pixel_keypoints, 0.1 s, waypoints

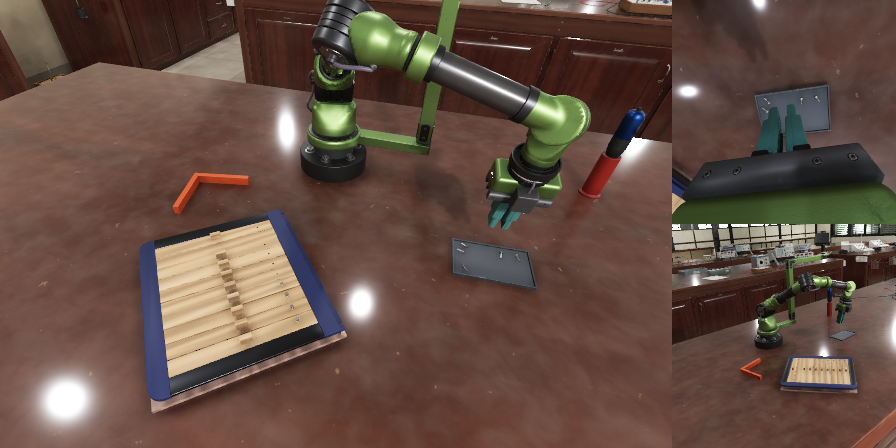R 294 -10 648, 1 57 82, 98 16 -13, 11. Camera 508, 2 -75 -66

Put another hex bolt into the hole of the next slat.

R696458539662521528680527523
